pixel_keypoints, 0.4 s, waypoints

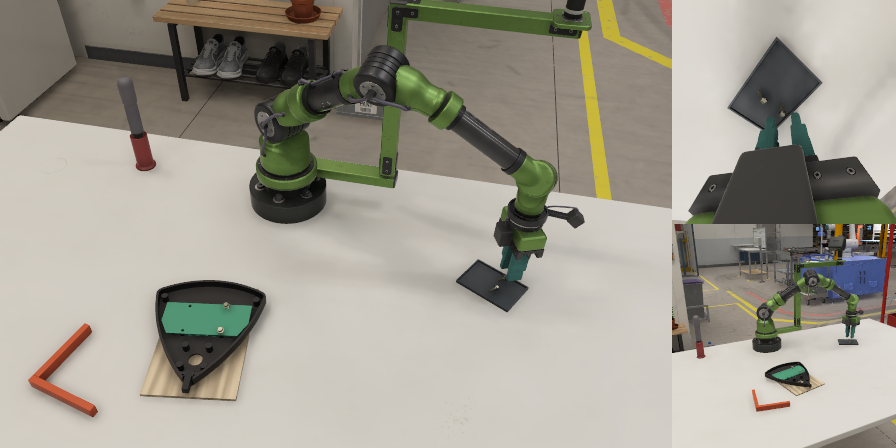R 336 85 1169, 0 74 67, -15 -66 73, 22. Camera 878, 0 -74 -67

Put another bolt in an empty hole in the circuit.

R684505509676585507667561507
